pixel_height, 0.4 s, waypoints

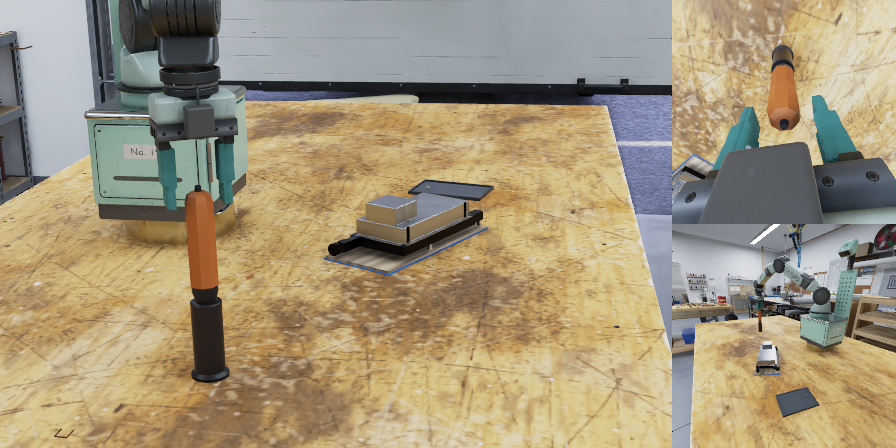R -172 337 1205, 0 100 0, -94 0 -33, 56. Camera 570, -1 30 95, 100 2 0

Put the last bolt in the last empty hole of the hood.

R216154282492494499500
